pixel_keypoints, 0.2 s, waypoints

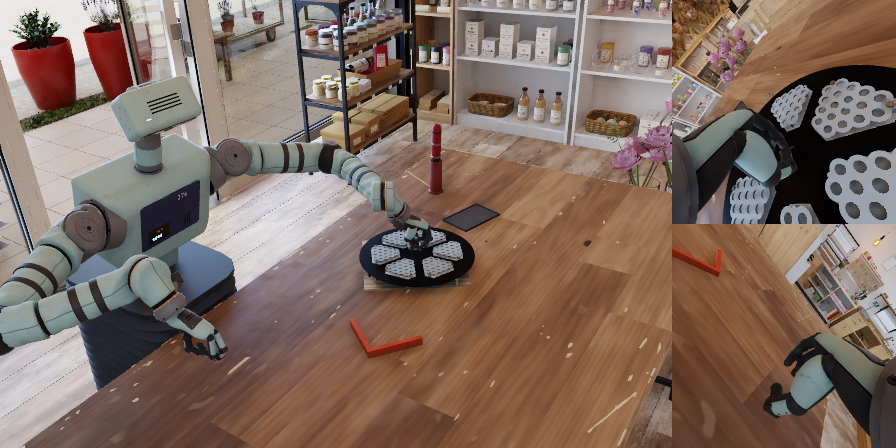R -253 263 1347, 7 87 48, 89 16 -42, 18, tips 14 18 91, 14 60 92, 5 36 62. L 224 70 1857, 6 90 43, -90 23 -37, 0, tips 15 -33 89, 16 -45 90, 5 -37 56. Base. Camera 1007, -7 -87 -48

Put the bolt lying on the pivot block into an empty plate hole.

R361624500362695501380703499t500500500m500500500 L583478496579537499585535499t500500501i500500500m500500500 B500500500
